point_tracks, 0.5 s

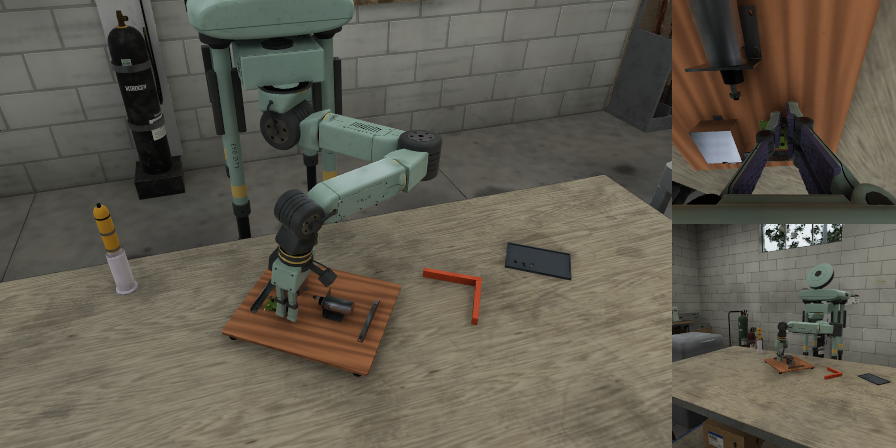R -97 175 1022, -13 79 60, -39 52 -76, 6. Base. Camera 779, -1 -81 -58
0: (292.8, 265.2, 0.949)
1: (290.9, 303.9, 1.032)
2: (285.1, 312.0, 1.012)
base: (0.000, 0.000, 0.000)

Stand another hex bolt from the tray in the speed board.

0: (292.9, 266.1, 0.950)
1: (292.5, 302.4, 1.038)
2: (283.5, 315.0, 1.008)
